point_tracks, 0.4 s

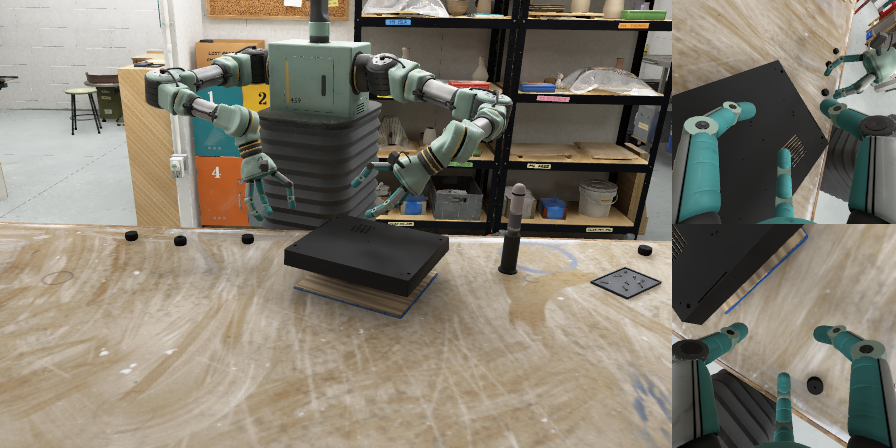R -166 -36 1453, 32 94 14, -93 29 21, 80, tips 0 -54 147, 40 23 147, -38 22 147. L 78 -49 1275, -78 54 31, -55 -83 7, 79, tips 0 54 147, 39 -22 147, -38 -22 147. Base. Camera 641, 1 -93 -38
0: (255.7, 165.4, 1.437)
1: (288.9, 203.5, 1.443)
2: (254.1, 214.7, 1.464)
3: (0.000, -0.054, 0.147)
4: (0.040, 0.023, 0.147)
5: (-0.038, 0.022, 0.147)
10: (412.5, 171.8, 1.237)
11: (357.3, 183.7, 1.279)
12: (381.1, 219.6, 1.271)
13: (0.000, 0.054, 0.147)
14: (0.039, -0.022, 0.147)
15: (-0.038, -0.022, 0.147)
base: (0.000, 0.000, 0.000)

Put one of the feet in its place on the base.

0: (244.5, 176.1, 1.488)
1: (260.0, 220.0, 1.515)
2: (237.0, 216.7, 1.546)
3: (0.000, -0.037, 0.147)
4: (0.029, 0.017, 0.147)
5: (-0.029, 0.016, 0.147)
10: (376.7, 169.1, 1.301)
11: (325.4, 169.7, 1.337)
12: (336.6, 197.8, 1.354)
13: (0.000, 0.036, 0.147)
14: (0.029, -0.017, 0.147)
15: (-0.028, -0.017, 0.147)
base: (0.000, 0.000, 0.001)
